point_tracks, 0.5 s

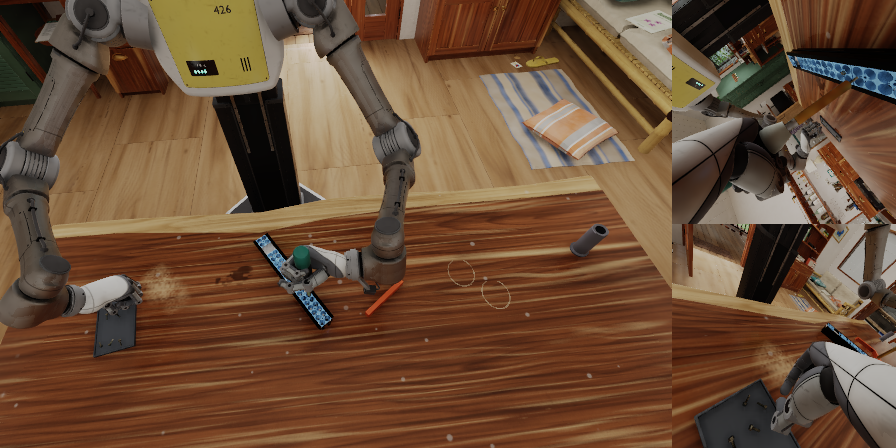R -528 201 883, -4 59 81, 72 -55 43, 0, tips 18 40 122, 19 62 124, 7 47 80, -11 43 71. L -117 137 729, -77 56 -31, 63 61 -48, 0, tips 22 -63 116, 22 -40 74, 6 -39 73, -10 -35 67. Base. Camera 869, -2 -56 -83
0: (103.0, 281.1, 0.786)
1: (123.0, 305.0, 0.879)
2: (130.7, 299.9, 0.887)
3: (0.018, 0.040, 0.122)
4: (0.019, 0.062, 0.124)
5: (0.007, 0.047, 0.080)
6: (-0.011, 0.043, 0.071)
10: (323.7, 254.8, 0.766)
11: (281.7, 291.8, 0.724)
12: (276.4, 285.1, 0.734)
13: (0.022, -0.063, 0.116)
14: (0.022, -0.040, 0.074)
15: (0.006, -0.039, 0.073)
16: (-0.010, -0.035, 0.067)
base: (0.000, 0.000, 0.000)

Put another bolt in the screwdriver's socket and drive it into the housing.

0: (101.7, 285.5, 0.783)
1: (119.9, 307.1, 0.878)
2: (127.6, 302.0, 0.887)
4: (0.019, 0.061, 0.124)
5: (0.006, 0.047, 0.080)
6: (-0.011, 0.044, 0.070)
10: (323.6, 254.4, 0.765)
11: (281.6, 291.5, 0.724)
12: (276.3, 284.8, 0.733)
13: (0.024, -0.071, 0.111)
14: (0.022, -0.047, 0.061)
15: (0.006, -0.050, 0.064)
16: (-0.010, -0.044, 0.058)
